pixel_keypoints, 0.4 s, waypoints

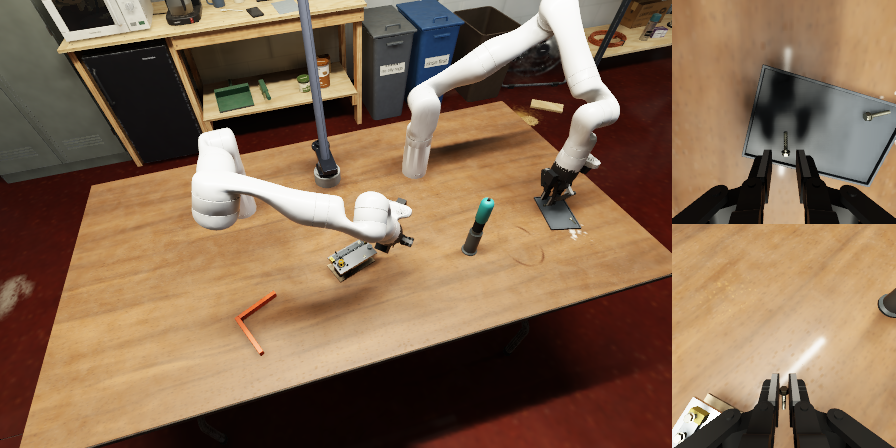R 172 40 1026, 32 18 93, 86 35 -37, 8. L 714 -91 1180, 5 65 76, 29 72 -63, 22. Camera 923, -5 -65 -76

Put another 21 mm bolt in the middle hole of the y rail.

R515540488527516480534520484 L726416500
